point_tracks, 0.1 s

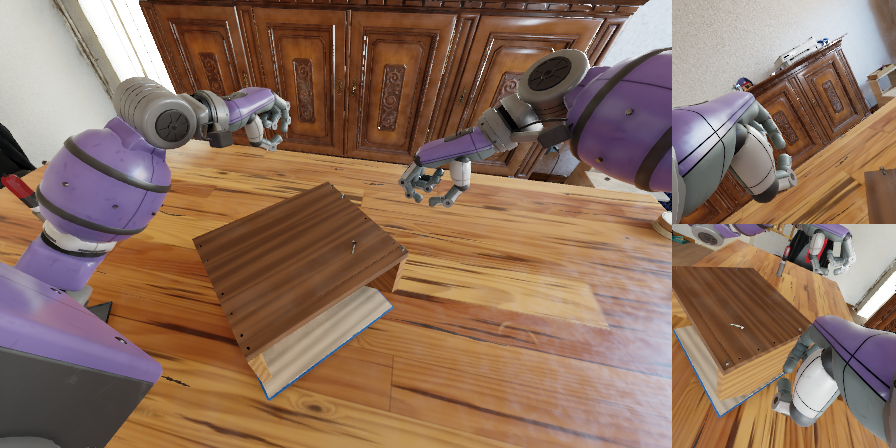R 152 -33 459, -12 81 58, -92 -31 25, 1, tips 18 35 106, 18 60 108, 7 43 74, -10 41 66. L -103 -169 516, 35 30 89, -40 91 -15, 2, tips 18 -34 106, 18 -59 108, 6 -43 74, -10 -40 66. Base. Head 28 46. Camera 553, 0 -70 -72
0: (448.2, 134.1, 0.390)
1: (429.2, 205.5, 0.456)
2: (416.9, 201.9, 0.461)
3: (0.018, 0.035, 0.106)
4: (0.018, 0.060, 0.108)
5: (0.007, 0.043, 0.074)
6: (-0.010, 0.041, 0.066)
10: (240.9, 89.6, 0.410)
11: (279.6, 140.7, 0.514)
12: (284.4, 131.1, 0.517)
13: (0.018, -0.034, 0.106)
14: (0.018, -0.059, 0.108)
15: (0.006, -0.043, 0.074)
16: (-0.010, -0.040, 0.066)
base: (0.000, 0.000, 0.000)
head: (0.481, 0.797)

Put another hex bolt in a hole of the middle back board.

0: (419.6, 143.8, 0.387)
1: (405.4, 214.2, 0.454)
2: (393.0, 210.9, 0.458)
4: (0.018, 0.059, 0.108)
10: (240.8, 89.7, 0.409)
11: (279.5, 140.8, 0.514)
12: (284.4, 131.1, 0.517)
